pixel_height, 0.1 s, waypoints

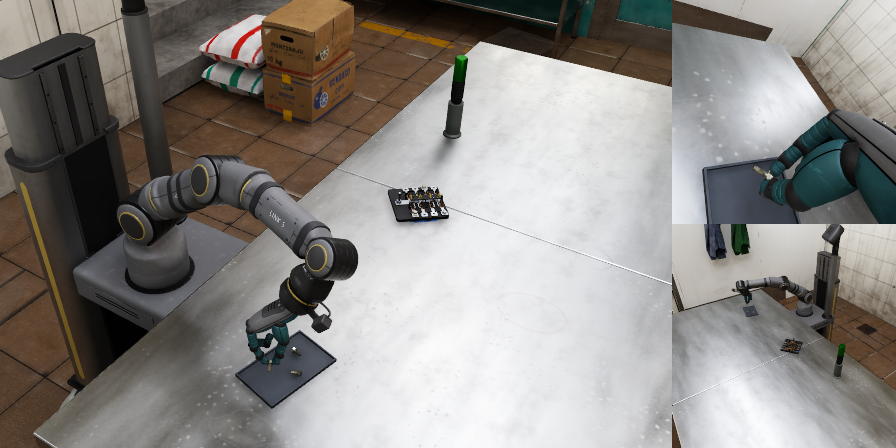R -101 886 790, 3 99 -13, -100 4 7, 1, tips 13 28 105, 14 47 105, 6 37 60. Base. Camera 949, 1 61 79, 100 -1 0

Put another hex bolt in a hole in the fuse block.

R268354071500500500499t500502500i500498500m500500501 B500501500
